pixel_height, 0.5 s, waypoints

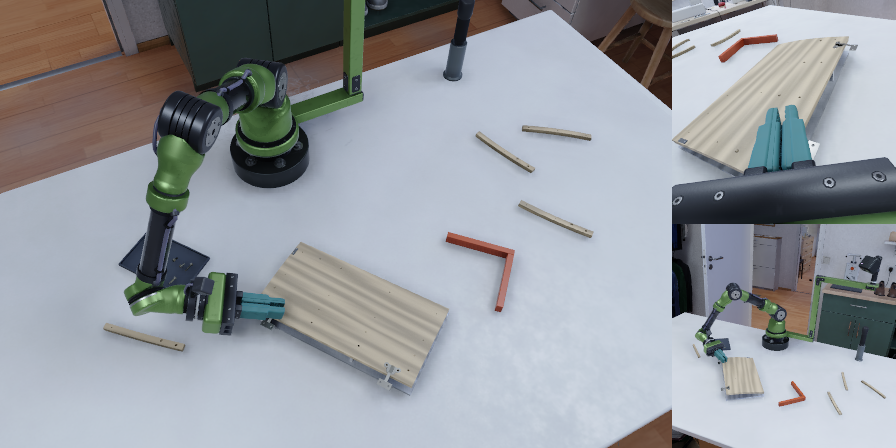R -107 912 481, 96 26 3, 3 2 -100, 6. Camera 967, 0 81 59, 100 0 0

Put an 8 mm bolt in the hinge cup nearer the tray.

R277307053500500501494
